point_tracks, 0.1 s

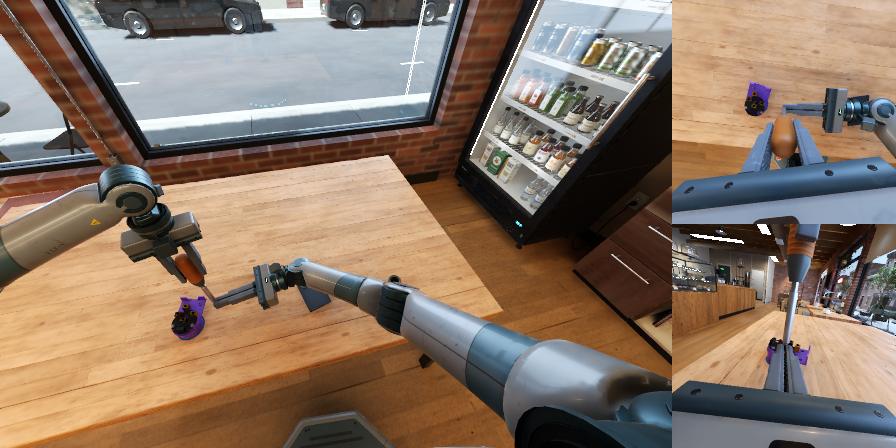R -346 232 736, -93 32 -15, -34 -68 65, 3. L -353 120 612, 0 68 73, 87 -36 34, 34. Base. Camera 779, 0 -69 -73
0: (257.8, 286.7, 0.755)
1: (218.2, 304.9, 0.729)
2: (217.8, 298.1, 0.744)
10: (167.6, 241.2, 0.525)
11: (203.0, 267.3, 0.621)
12: (179.4, 276.7, 0.603)
base: (0.000, 0.000, 0.000)

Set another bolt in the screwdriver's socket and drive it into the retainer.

0: (258.1, 286.6, 0.755)
1: (218.3, 304.4, 0.730)
2: (218.1, 298.4, 0.743)
10: (170.8, 244.8, 0.534)
11: (203.1, 270.9, 0.629)
12: (184.2, 278.5, 0.614)
